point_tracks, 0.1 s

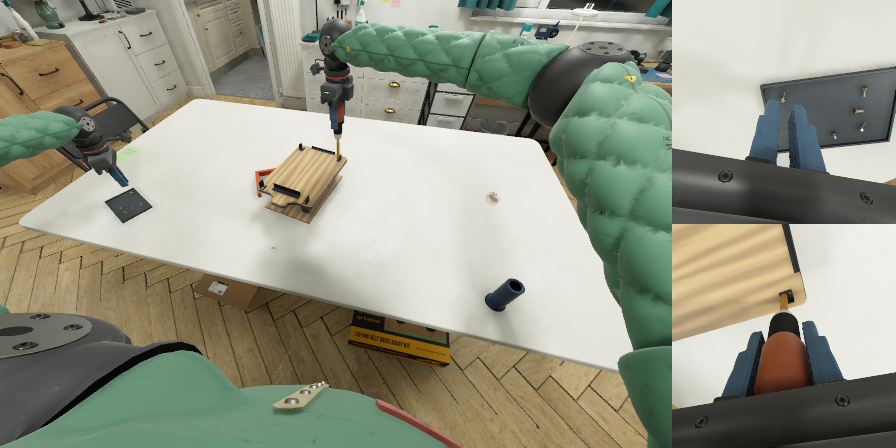R 5 -320 763, 2 66 76, 49 -67 57, 34. L -732 -146 835, -1 65 76, 49 67 -56, 11. Camera 601, 0 -65 -76
0: (336.1, 79.2, 0.672)
1: (332.4, 125.1, 0.747)
2: (340.7, 117.7, 0.778)
10: (96.6, 149.9, 0.744)
11: (122.3, 183.1, 0.826)
12: (122.4, 178.1, 0.844)

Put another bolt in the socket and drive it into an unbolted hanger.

0: (336.1, 78.8, 0.671)
1: (335.1, 122.4, 0.756)
2: (338.2, 119.7, 0.768)
